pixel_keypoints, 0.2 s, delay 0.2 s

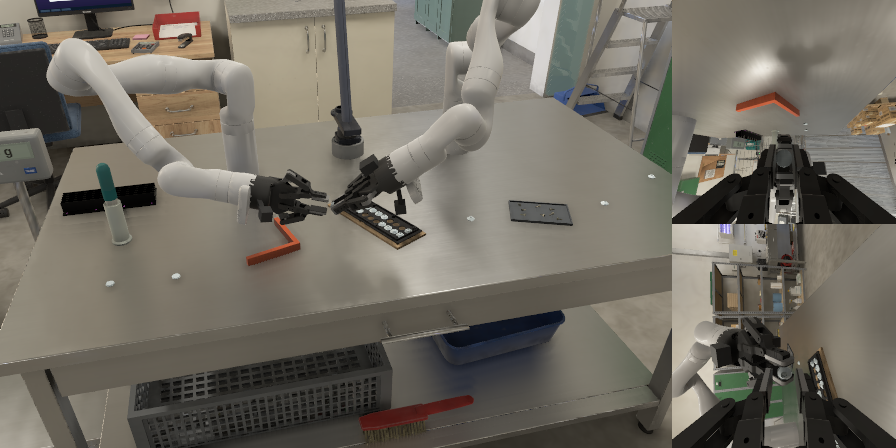R -43 -46 1251, 98 18 1, -16 83 54, 26. L 15 -46 1249, -80 48 36, -5 54 -84, 18. Camera 778, -2 -84 -54

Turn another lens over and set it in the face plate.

R434454504487456502484483502 L551426500505473503506462498
